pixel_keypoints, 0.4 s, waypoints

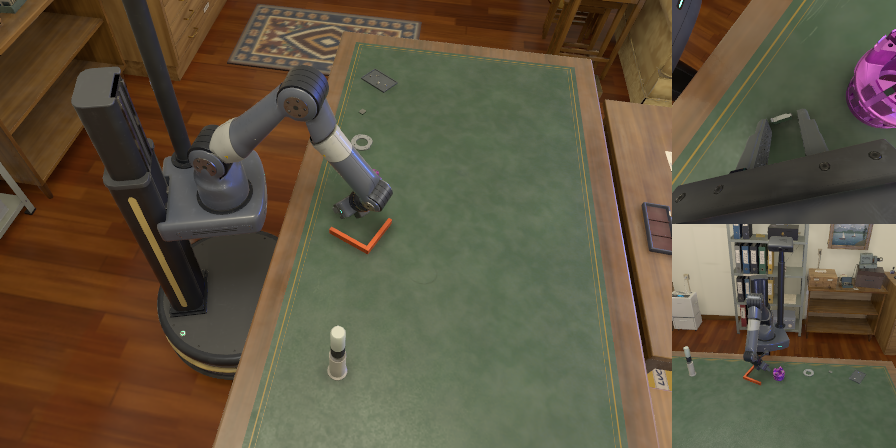R 19 -53 1518, -38 9 92, 79 -49 37, 34. Base. Camera 1205, 0 -59 -80

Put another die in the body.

R509438505496475501510462501 B500500500
